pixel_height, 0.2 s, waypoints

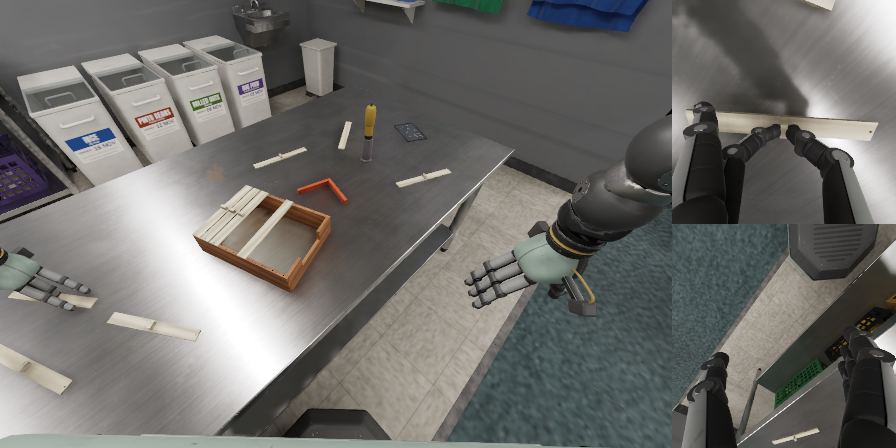R 333 448 230, 0 100 0, -100 0 2, 126, tips 0 -75 145, 23 74 147, 0 74 147, -23 74 147. L -730 619 308, -1 100 0, -99 -1 13, 2, tips 0 11 145, 23 -84 143, 0 -9 146, -23 -86 142. Base. Camera 641, 0 75 66, 100 0 0

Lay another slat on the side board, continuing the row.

R515291193i500500500m500500500r500500500 L045292028500498499498t500488495i500495498m500519491r500502501 B500500500
